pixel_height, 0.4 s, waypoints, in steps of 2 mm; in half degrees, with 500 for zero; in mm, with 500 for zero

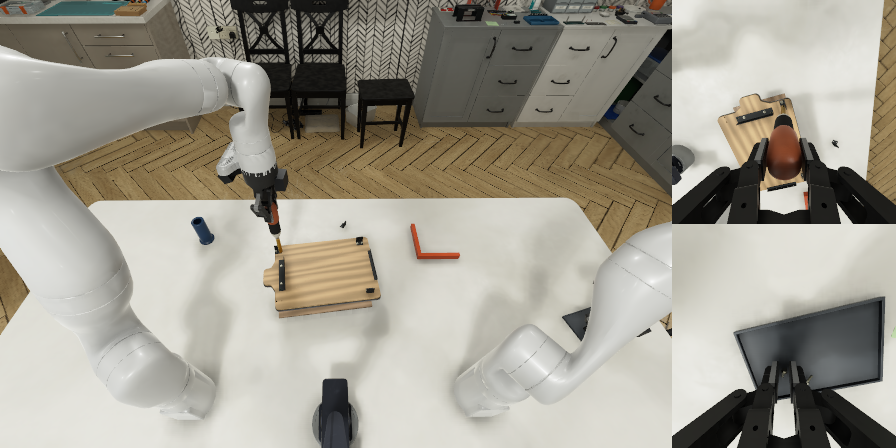R 682 792 296, -1 100 0, 100 1 5, 12. L -160 551 498, 1 100 1, 14 -1 99, 34. Camera 1581, 0 77 63, 100 0 0

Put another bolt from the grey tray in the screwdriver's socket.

R594327394500500500500 L269208516500500500466
